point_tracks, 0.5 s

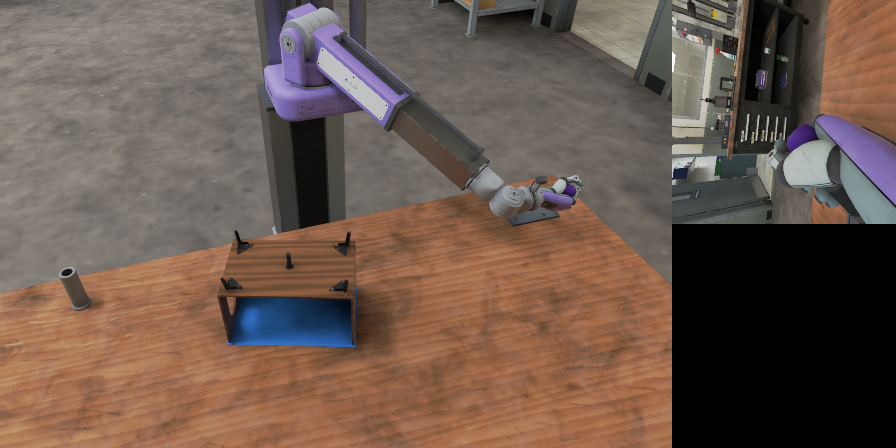R 635 -122 1494, 57 -68 46, 75 66 5, 0, tips 36 66 101, 19 31 74, 6 29 74, -8 26 69, -20 27 69. Base. Camera 1031, -3 -77 -64
0: (554.0, 207.2, 1.439)
1: (568.8, 174.9, 1.493)
2: (574.3, 179.9, 1.494)
3: (0.036, 0.066, 0.101)
4: (0.019, 0.031, 0.074)
5: (0.006, 0.029, 0.074)
6: (-0.008, 0.026, 0.069)
7: (-0.020, 0.027, 0.069)
base: (0.000, 0.000, 0.000)

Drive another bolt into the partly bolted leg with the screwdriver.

0: (555.0, 218.3, 1.451)
1: (576.5, 188.7, 1.499)
2: (580.7, 194.6, 1.501)
3: (0.035, 0.070, 0.099)
4: (0.021, 0.030, 0.064)
5: (0.006, 0.029, 0.073)
6: (-0.008, 0.029, 0.053)
7: (-0.018, 0.027, 0.053)
